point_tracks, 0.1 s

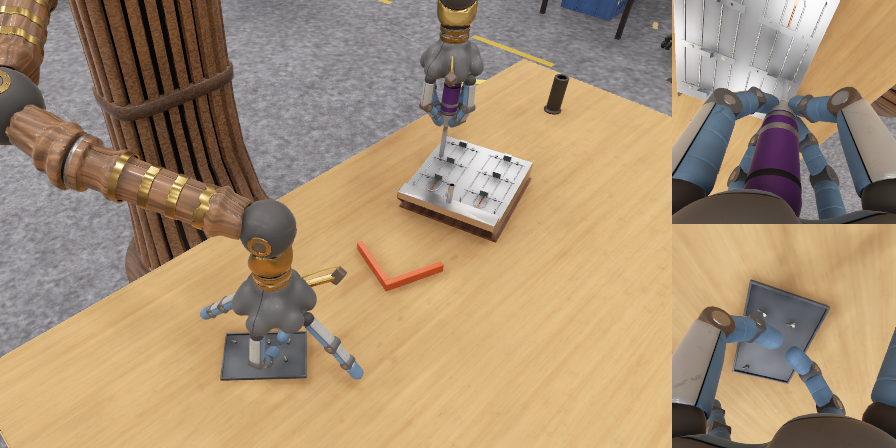R -99 214 1002, -1 74 68, -41 61 -67, 13, tips 0 -16 163, 145 0 158, 0 16 163, -146 0 158. L 246 -241 1291, 4 76 65, -82 40 -41, 19, tips 0 20 177, 21 0 178, 1 -19 177, -17 0 178. Base. Camera 1630, 0 -74 -68
0: (273.6, 301.8, 0.921)
1: (282.3, 339.2, 1.013)
2: (273.3, 353.5, 0.991)
3: (0.000, -0.016, 0.163)
4: (0.145, 0.000, 0.158)
5: (0.000, 0.016, 0.163)
6: (-0.146, 0.000, 0.158)
10: (450.2, 64.9, 1.212)
11: (438.7, 117.9, 1.283)
12: (451.6, 112.3, 1.299)
13: (0.000, 0.020, 0.177)
14: (0.021, 0.000, 0.178)
15: (0.001, -0.019, 0.177)
16: (-0.017, 0.000, 0.178)
base: (0.000, 0.000, 0.000)

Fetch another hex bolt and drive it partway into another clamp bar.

0: (273.7, 301.7, 0.921)
1: (282.3, 339.1, 1.013)
2: (273.3, 353.4, 0.991)
4: (0.146, 0.000, 0.158)
5: (0.000, 0.017, 0.163)
10: (449.9, 64.2, 1.215)
11: (441.0, 116.1, 1.288)
12: (448.9, 112.7, 1.298)
13: (0.003, 0.003, 0.167)
14: (-0.012, 0.002, 0.154)
15: (0.003, 0.005, 0.161)
16: (0.000, -0.002, 0.168)
